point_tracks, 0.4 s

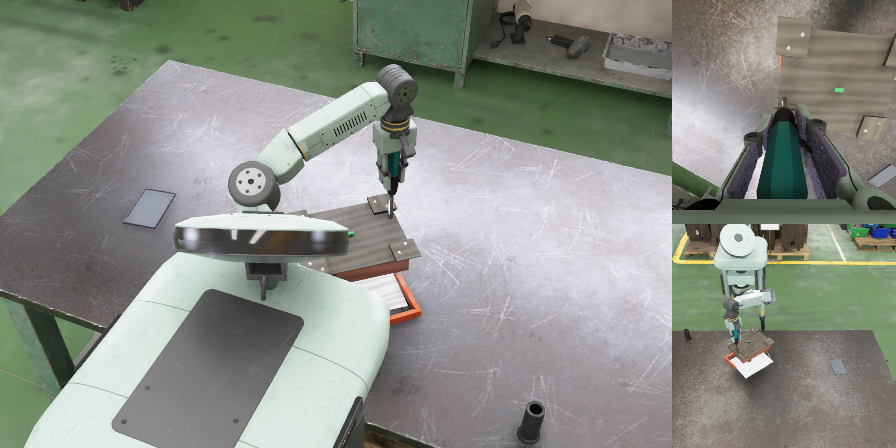R 130 -108 1755, 2 72 69, -94 26 -24, 27. Base. Camera 1448, -1 -73 -69
0: (393.6, 133.7, 1.672)
1: (401.3, 173.3, 1.761)
2: (382.5, 178.3, 1.749)
base: (0.000, 0.000, 0.000)

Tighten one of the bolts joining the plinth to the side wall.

0: (395.0, 133.8, 1.673)
1: (393.7, 173.0, 1.763)
2: (391.7, 178.5, 1.750)
